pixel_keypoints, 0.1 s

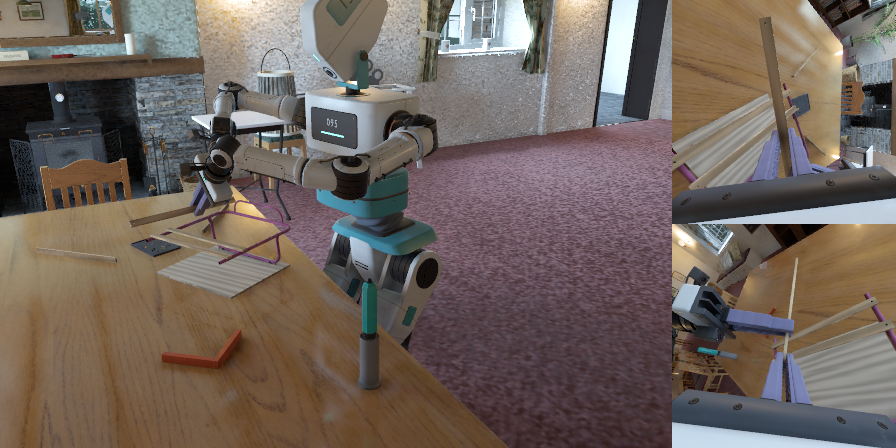R -328 -68 1622, 5 85 -52, -44 48 76, 6. L -372 -44 1577, -44 49 75, -47 -84 27, 16. Base. Camera 1477, -2 -94 -35

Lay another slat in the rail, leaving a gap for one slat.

R383410500384455494379468505 L374439500360470499363479501
